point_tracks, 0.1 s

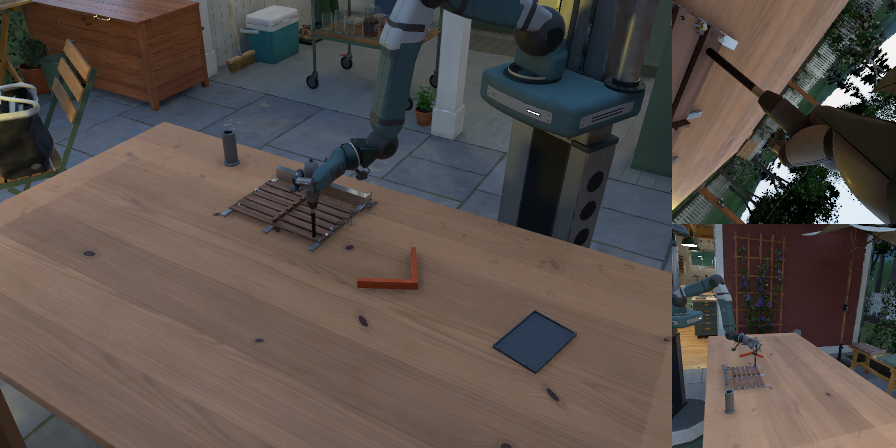R -112 -105 1452, -95 1 30, -23 63 -74, 0, tips 35 62 103, 20 36 70, 5 35 70. Base. Camera 880, -1 -83 -55
0: (335.9, 176.4, 1.416)
1: (287.8, 175.4, 1.460)
2: (285.3, 180.3, 1.445)
3: (0.035, 0.062, 0.103)
4: (0.020, 0.036, 0.070)
5: (0.005, 0.035, 0.070)
base: (0.000, 0.000, 0.000)

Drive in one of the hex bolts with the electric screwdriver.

0: (336.3, 175.5, 1.416)
1: (288.1, 174.5, 1.459)
2: (285.6, 179.5, 1.445)
3: (0.034, 0.065, 0.102)
4: (0.020, 0.046, 0.058)
5: (0.005, 0.044, 0.056)
